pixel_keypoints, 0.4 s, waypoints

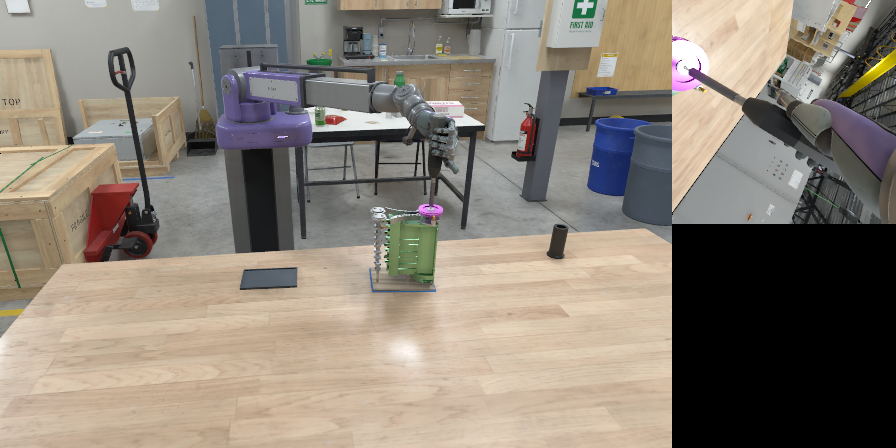R 220 -148 1057, -36 66 -66, 93 22 -29, 0, tips 65 96 79, 21 43 88, 5 35 81, -11 32 76, -28 39 73. Base. Camera 659, -1 -91 -42

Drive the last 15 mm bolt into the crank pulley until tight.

R606359505591399504600400504t499500500i500498496m500499495r500500496l500500499
